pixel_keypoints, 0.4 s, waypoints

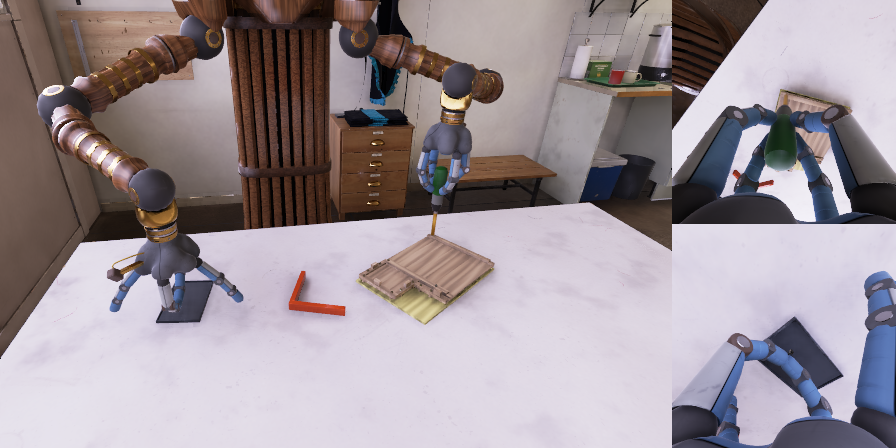R -355 182 909, -1 88 48, -14 -48 87, 0, tips 0 -6 162, 133 0 167, 0 8 162, -133 0 168. L 289 -106 1124, -5 87 49, 97 -7 22, 30, tips 0 25 178, 27 0 178, 2 -24 178, -22 0 177. Base. Camera 629, 1 -88 -48

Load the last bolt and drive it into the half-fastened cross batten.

R338542498t500501499i500500500m500498499r501500501 L610381501607442499596444502t504473483i455507468m497539472r527492483 B500500500
